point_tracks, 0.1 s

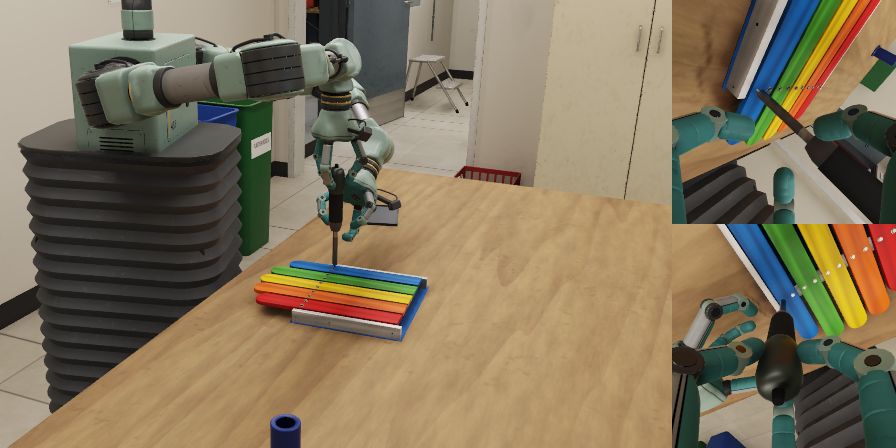R -3 -87 1564, -2 94 34, -99 4 -16, 28, tips 0 -25 144, 18 10 143, -18 10 143. L 12 13 1635, -32 80 -51, 70 -16 -70, 50, tips 0 33 134, 29 -16 134, -28 -16 134. Base. Camera 1421, 2 -94 -34
0: (334.7, 121.7, 1.523)
1: (345.5, 179.7, 1.567)
2: (322.0, 180.5, 1.560)
3: (0.000, -0.025, 0.144)
4: (0.018, 0.010, 0.143)
5: (-0.018, 0.010, 0.143)
10: (358.2, 185.1, 1.695)
11: (352.6, 226.6, 1.610)
12: (329.4, 231.6, 1.659)
13: (0.000, 0.033, 0.134)
14: (0.029, -0.016, 0.134)
15: (-0.028, -0.016, 0.134)
base: (0.000, 0.000, 0.000)

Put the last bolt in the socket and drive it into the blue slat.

0: (334.8, 122.3, 1.523)
1: (341.8, 180.4, 1.567)
2: (325.6, 180.8, 1.561)
3: (-0.001, -0.009, 0.137)
4: (0.006, 0.002, 0.136)
5: (-0.001, -0.002, 0.133)
10: (358.2, 185.1, 1.695)
11: (352.7, 226.6, 1.611)
12: (329.4, 231.6, 1.659)
